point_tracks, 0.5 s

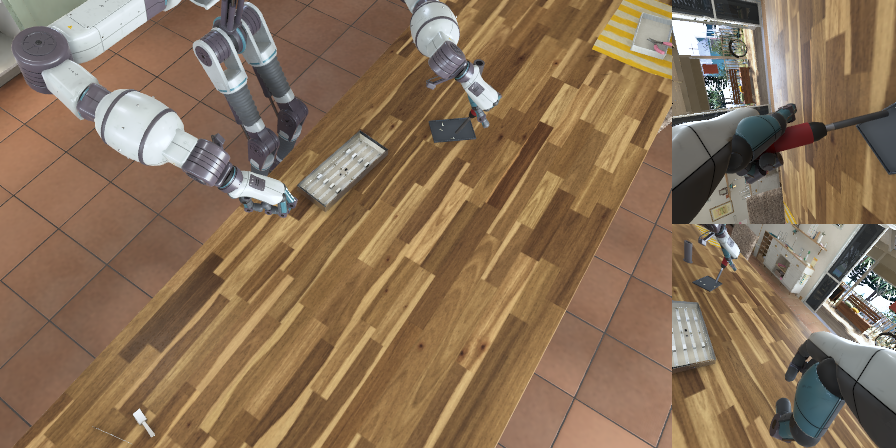R -170 -31 1399, 0 52 86, 100 7 -4, 17, tips 25 32 133, 26 85 135, 9 55 93. L 513 -408 1753, 63 -14 76, -52 -80 29, 0, tips 85 -117 98, 31 -41 84, 7 -42 72. Base. Camera 1469, 0 -51 -86
0: (263.6, 184.0, 1.296)
1: (261.8, 210.5, 1.400)
2: (276.2, 211.5, 1.398)
3: (0.025, 0.032, 0.133)
4: (0.026, 0.085, 0.135)
5: (0.009, 0.055, 0.093)
10: (478.6, 94.5, 1.661)
11: (492.8, 93.9, 1.756)
12: (496.5, 98.4, 1.750)
13: (0.085, -0.117, 0.098)
14: (0.031, -0.041, 0.084)
15: (0.007, -0.042, 0.072)
base: (0.000, 0.000, 0.000)

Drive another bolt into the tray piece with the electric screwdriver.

0: (263.5, 183.8, 1.296)
1: (261.7, 210.3, 1.400)
2: (276.1, 211.3, 1.398)
5: (0.009, 0.054, 0.093)
10: (512.0, 101.0, 1.714)
11: (501.7, 102.0, 1.833)
12: (504.8, 107.1, 1.834)
13: (0.083, -0.117, 0.099)
14: (0.032, -0.042, 0.079)
15: (0.007, -0.047, 0.070)
